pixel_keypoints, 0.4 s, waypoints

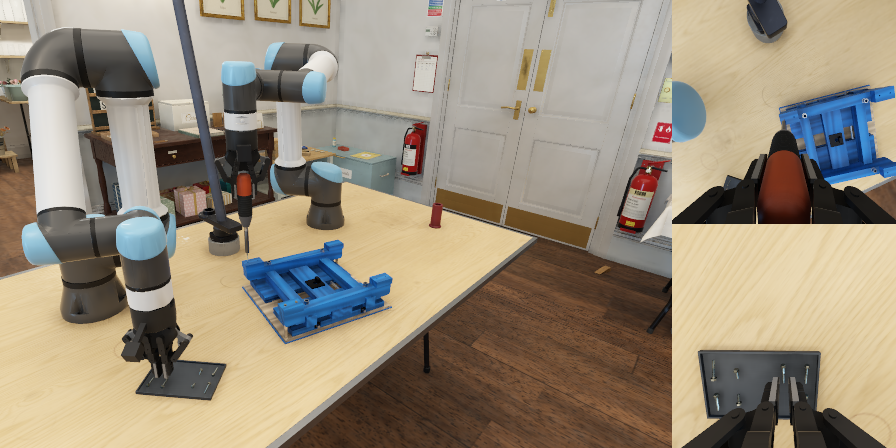R -338 274 811, -3 92 39, -100 -6 4, 10. L -231 -90 1051, -4 92 39, 95 -8 29, 36. Camera 624, 4 -92 -38

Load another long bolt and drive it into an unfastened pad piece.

R318631500 L407380503413450498405450507
